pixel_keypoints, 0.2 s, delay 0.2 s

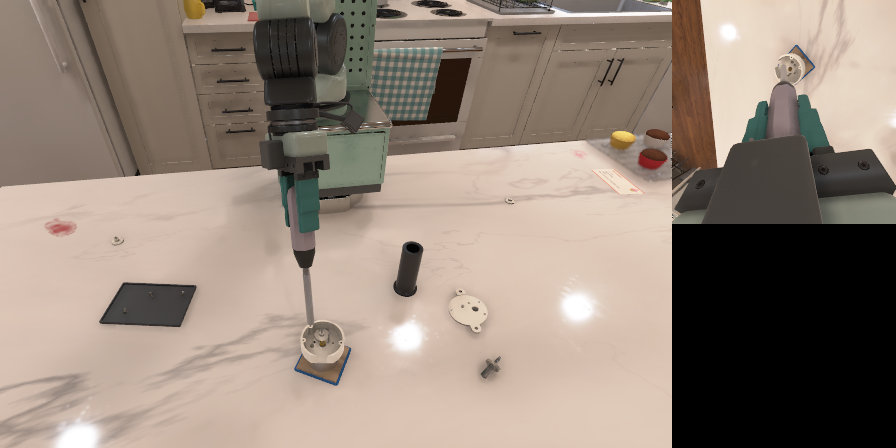R -49 -6 548, 6 96 27, -54 -20 82, 32. Camera 596, 2 -77 -63

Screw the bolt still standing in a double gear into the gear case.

R420323483431459507422452482
